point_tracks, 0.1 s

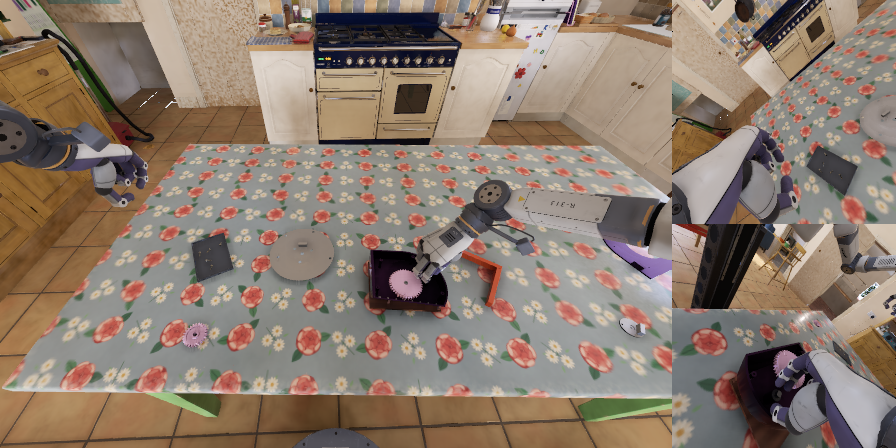R 233 122 637, -9 67 73, -89 28 -37, 24, tips 15 28 124, 24 65 125, 6 68 125, -10 40 66, -22 39 59. L -388 -56 503, -1 69 73, -2 73 -69, 11, tips 17 -29 106, 17 -65 108, 6 -43 74, -10 -40 66, -21 -39 59. Base. Camera 1379, 0 -69 -73
0: (449.8, 242.3, 0.549)
1: (435.9, 269.3, 0.645)
2: (422.6, 275.4, 0.629)
3: (0.015, 0.028, 0.124)
4: (0.024, 0.065, 0.125)
5: (0.006, 0.068, 0.125)
6: (-0.010, 0.040, 0.066)
7: (-0.022, 0.039, 0.059)
10: (94.5, 137.1, 0.415)
11: (131.4, 199.6, 0.492)
12: (140.0, 189.3, 0.513)
13: (0.017, -0.029, 0.106)
14: (0.017, -0.065, 0.108)
15: (0.006, -0.043, 0.074)
16: (-0.010, -0.040, 0.066)
17: (-0.021, -0.039, 0.059)
base: (0.000, 0.000, 0.000)

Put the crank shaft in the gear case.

0: (453.3, 238.7, 0.536)
1: (440.5, 266.2, 0.634)
2: (423.5, 274.0, 0.614)
3: (0.015, 0.024, 0.125)
5: (0.006, 0.076, 0.127)
10: (94.3, 137.0, 0.415)
11: (131.2, 199.6, 0.492)
12: (140.0, 189.2, 0.513)
13: (0.018, -0.028, 0.106)
16: (-0.010, -0.040, 0.065)
